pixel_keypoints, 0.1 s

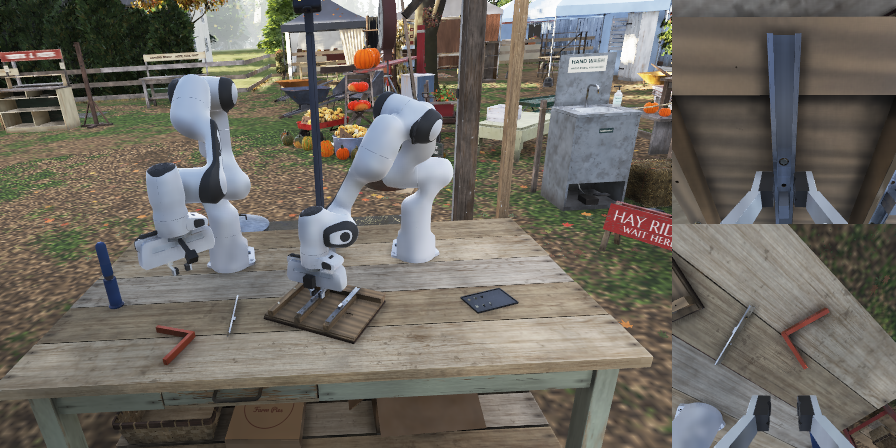R -422 121 1236, 5 93 37, -76 28 -59, 22. L -60 223 1449, 5 92 38, 88 14 -45, 15. Camera 798, -5 -92 -38

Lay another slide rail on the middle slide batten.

R338504500 L478553500484605501477602498
